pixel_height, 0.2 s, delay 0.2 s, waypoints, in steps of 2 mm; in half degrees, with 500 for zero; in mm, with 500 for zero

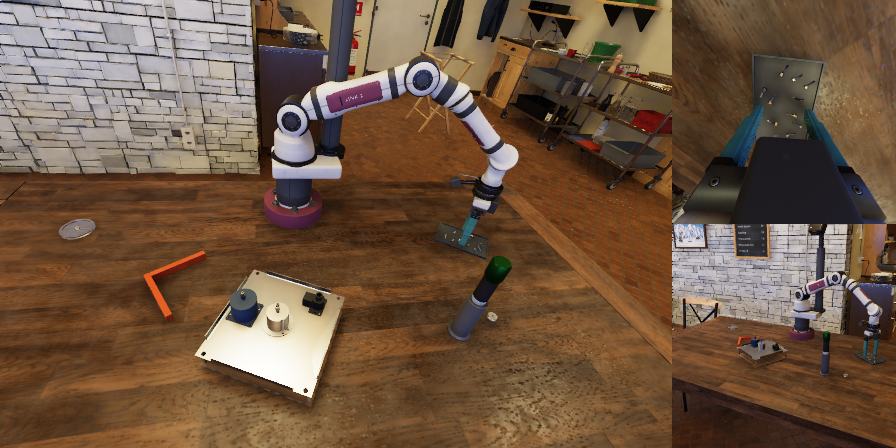R 436 543 682, 0 100 0, -43 0 -90, 61. Camera 1329, 7 62 78, 99 -11 0

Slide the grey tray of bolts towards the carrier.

R462236387500500500500
